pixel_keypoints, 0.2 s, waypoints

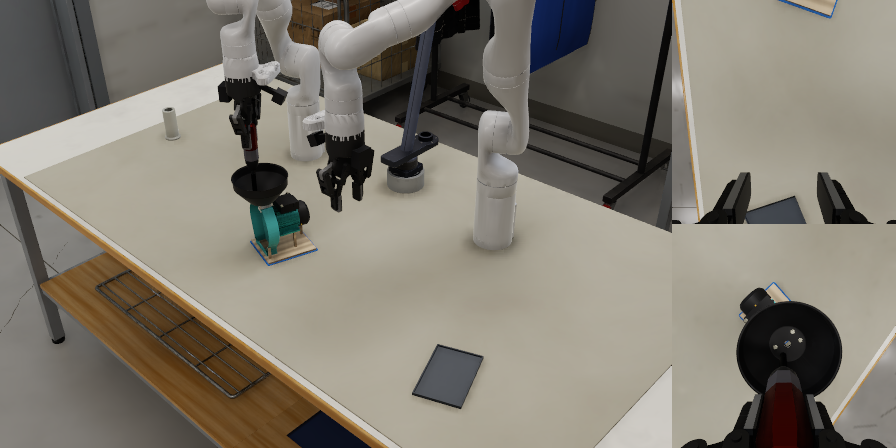R -192 -196 1773, 5 85 53, -27 52 -81, 30. L 22 -56 1584, 4 84 54, 71 -40 57, 51. Camera 1095, -4 -84 -54

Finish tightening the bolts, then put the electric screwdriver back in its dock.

R407294501416363499410375504 L508375500
